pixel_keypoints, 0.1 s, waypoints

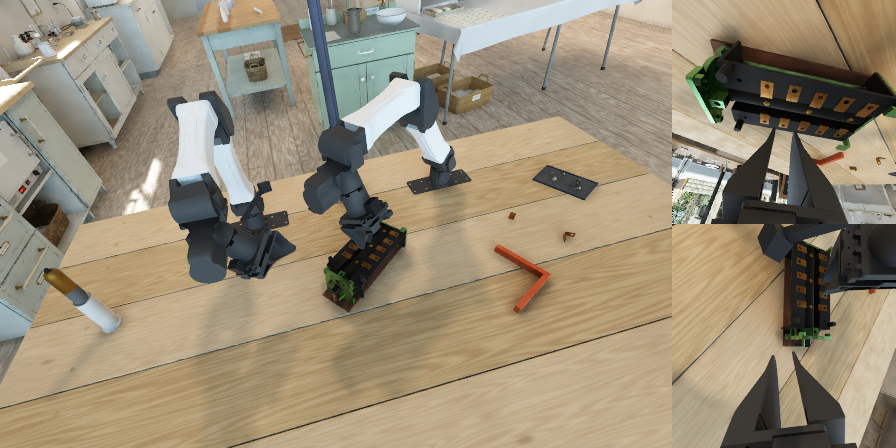R -106 52 715, 64 45 63, 74 -13 -66, 22. L 65 42 759, 44 81 39, 63 -59 51, 22. Camera 682, -11 -70 -70

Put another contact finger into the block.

R407498500446535500458532500 L505460498533514500520533496
